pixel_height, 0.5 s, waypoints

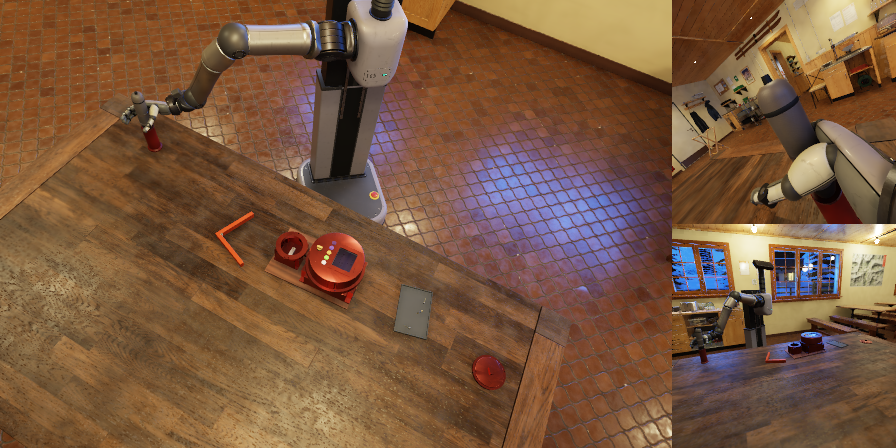R -519 1021 943, -46 20 -86, -88 -2 47, 70, tips 13 -2 105, 18 81 105, 3 81 105, -11 81 102. Base. Camera 1168, 9 85 52, 100 -10 0

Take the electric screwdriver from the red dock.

R134123146500500500472t501522499i500484500m500488500r500488500 B499500500
